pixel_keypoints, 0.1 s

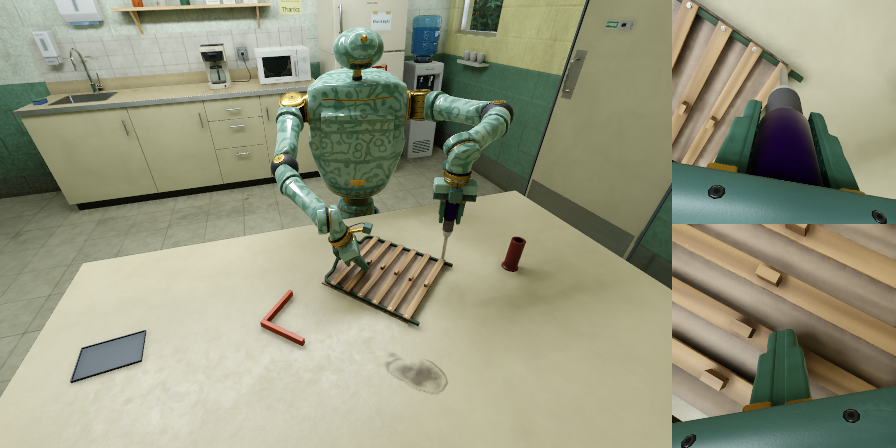R 87 130 987, 53 68 51, 10 55 -83, 0. L 330 -15 938, 5 83 55, 97 8 -21, 36. Base. Camera 692, -3 -83 -55

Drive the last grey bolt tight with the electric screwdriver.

R507526504527561504528567504 L618437502620495500604491503 B500500500
